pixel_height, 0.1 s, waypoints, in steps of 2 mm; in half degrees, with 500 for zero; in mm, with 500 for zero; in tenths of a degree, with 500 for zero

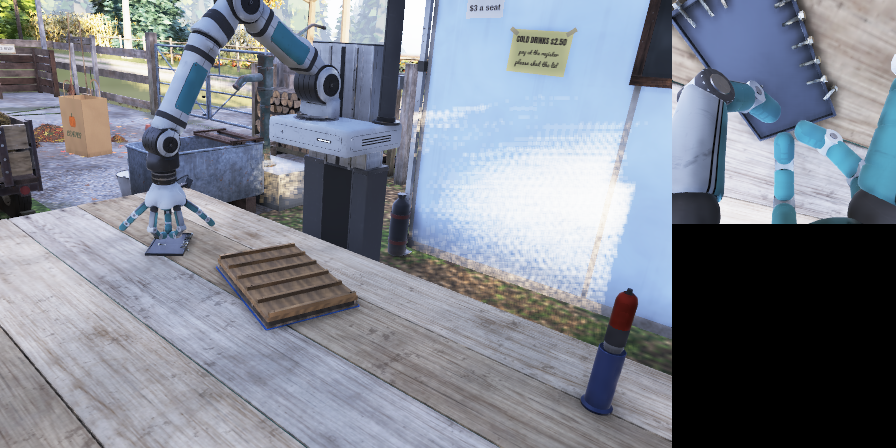R -417 491 1189, -1 100 5, 29 5 -96, 20, tips 0 -18 133, 112 -36 129, 10 14 133, -10 15 133, -113 -36 129. Base. Camera 1293, 2 34 94, 100 -5 0

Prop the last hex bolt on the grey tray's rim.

R163236399502436501499t500500500i500500500m500501500r499499500l500500500 B500500500
